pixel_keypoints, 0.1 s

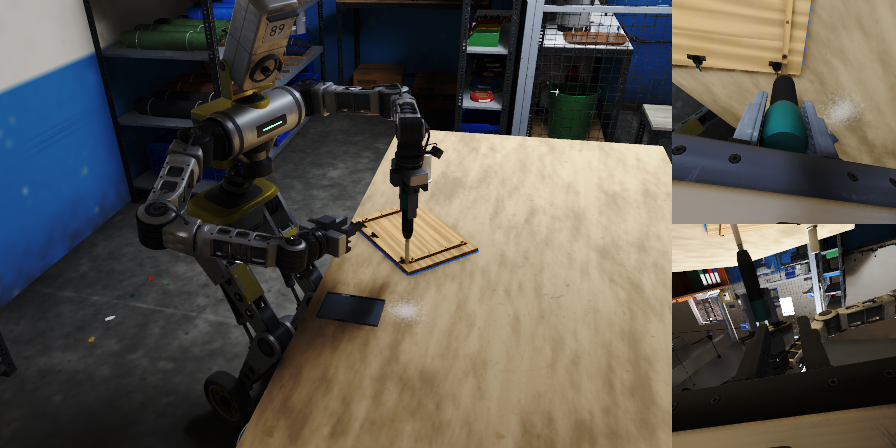R 32 0 1350, 59 -30 75, -81 -28 52, 30. L 179 -36 1444, 4 86 51, 33 47 -82, 36. Base. Camera 888, -4 -86 -51

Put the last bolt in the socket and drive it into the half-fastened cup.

R481524500522503500504494500 L572414502574486505567474499 B500500500
